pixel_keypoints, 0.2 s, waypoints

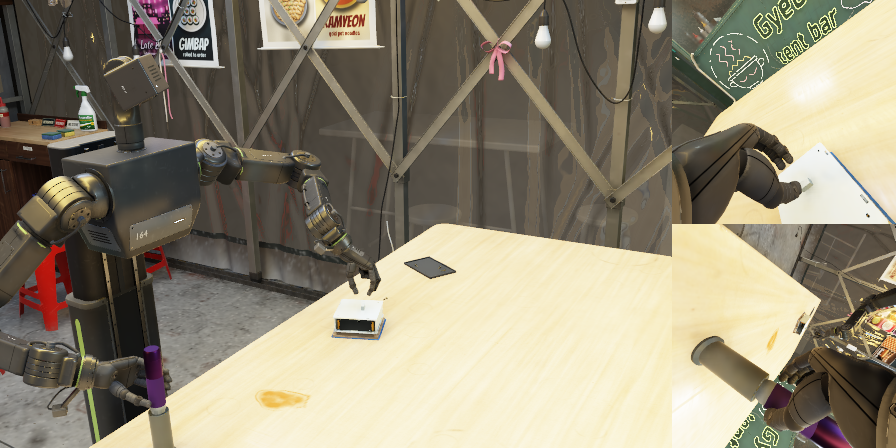R -345 327 1348, 86 42 -28, 39 -19 90, 40, tips 14 18 105, 18 68 106, 4 74 105, -11 77 102, -23 79 90. L 68 168 1817, 6 96 26, -98 0 21, 22, tips 13 -22 104, 20 -56 106, 5 -57 105, -8 -34 55, -18 -33 50. Base. Camera 837, -5 -95 -31

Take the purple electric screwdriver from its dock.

R280715492316773486340748497t499483499i500508499m500503500r500500500l500500500 L523530500518597500534597500t500500500i500500500m500500500r500500500l500500500 B500500500
